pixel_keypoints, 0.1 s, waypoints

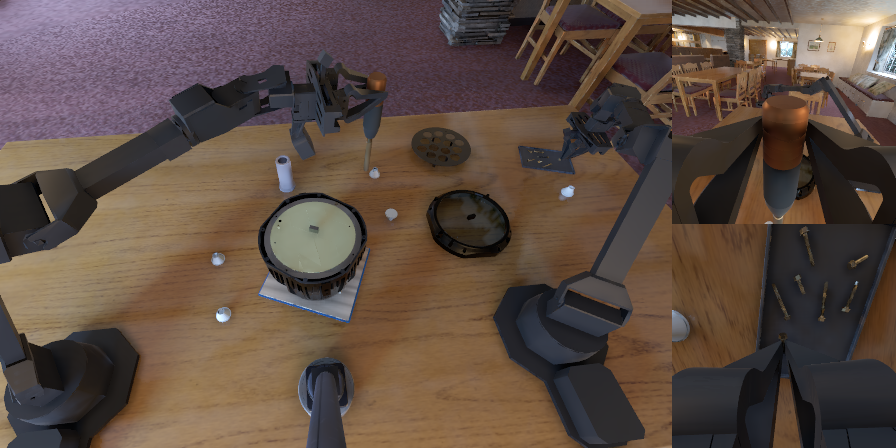R 675 -195 909, -4 59 81, -1 -81 59, 2. L 66 -212 494, 97 -13 20, 22 78 -58, 31. Head -6 54. Camera 659, 0 -59 -81

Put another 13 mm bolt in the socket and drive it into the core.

R744335488713390491711386486 L466307501543314503535290497
